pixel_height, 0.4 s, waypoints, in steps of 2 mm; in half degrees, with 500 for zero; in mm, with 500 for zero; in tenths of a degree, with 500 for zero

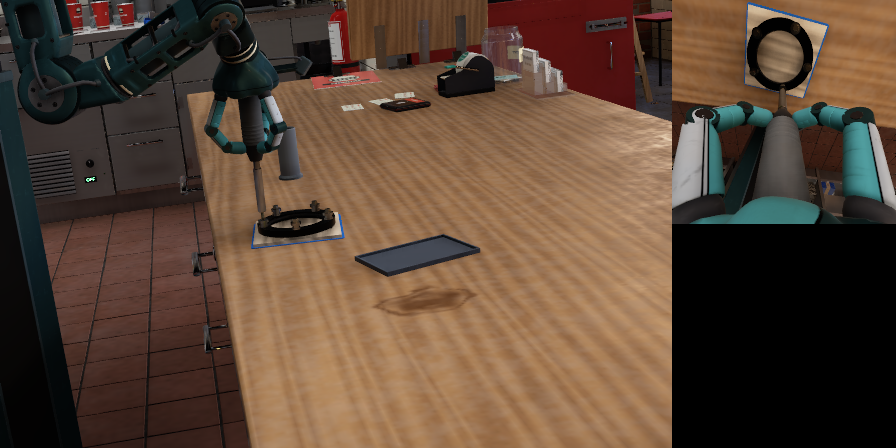R -156 294 1525, -1 100 7, -26 7 -96, 25, tips 0 -23 136, 17 10 136, -17 10 136. Base. Camera 1194, -3 27 96, 99 11 0

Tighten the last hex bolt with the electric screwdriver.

R254153448500500500486t500515490i484486485m517488486 B500500500
